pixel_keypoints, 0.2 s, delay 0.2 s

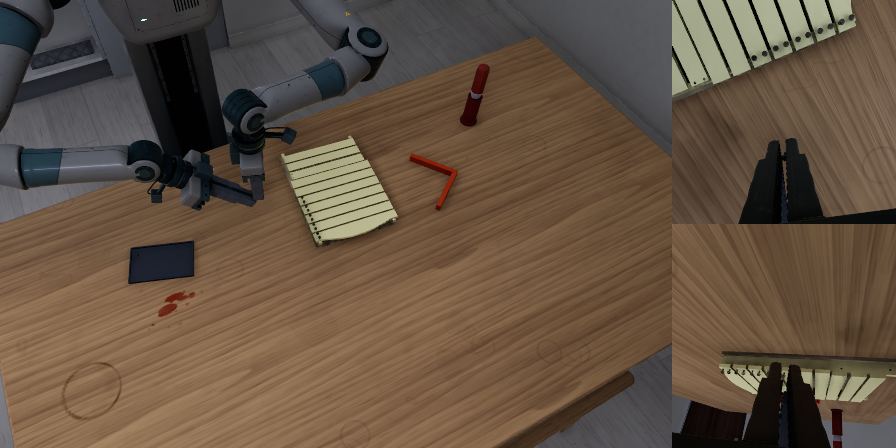R -206 -61 1318, 76 28 58, -13 -82 56, 8. L -183 -74 1302, -2 57 82, 13 82 -56, 6. Base. Camera 1133, 2 -57 -82

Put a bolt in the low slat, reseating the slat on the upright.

R364437499411470498409453501 L416400499422456500421446497 B500500500
